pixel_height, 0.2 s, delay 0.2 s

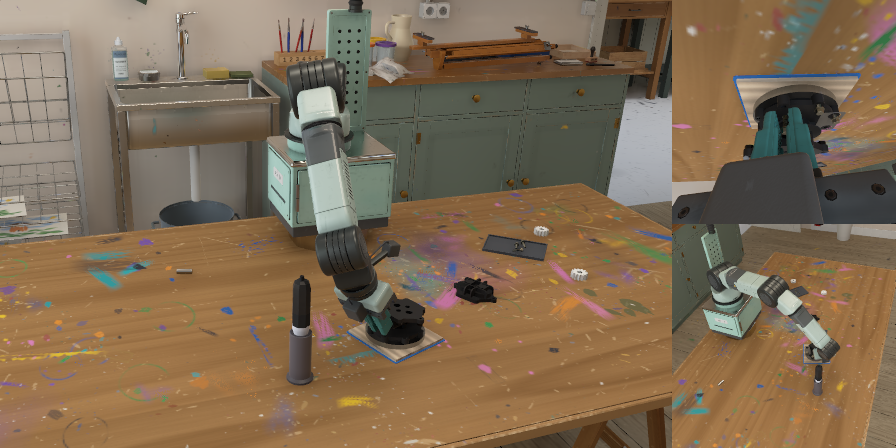R 108 715 1218, 36 84 40, -78 4 62, 11. Camera 775, 1 39 92, 100 -4 0

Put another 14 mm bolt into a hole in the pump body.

R380324057500501500490
